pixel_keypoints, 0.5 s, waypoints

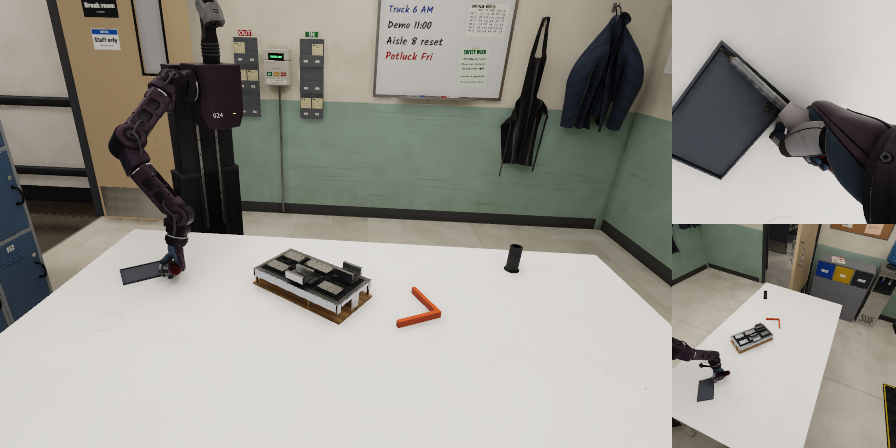R -534 160 1223, -69 70 -20, 53 67 52, 0, tips 30 53 87, 16 29 60, 5 28 60, -8 24 56, -18 24 54. Base. Camera 671, 2 -91 -41

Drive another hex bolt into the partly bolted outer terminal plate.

R355539502320574499325580499t499502499i501509485m500511490r499511490l500511484 B500500500
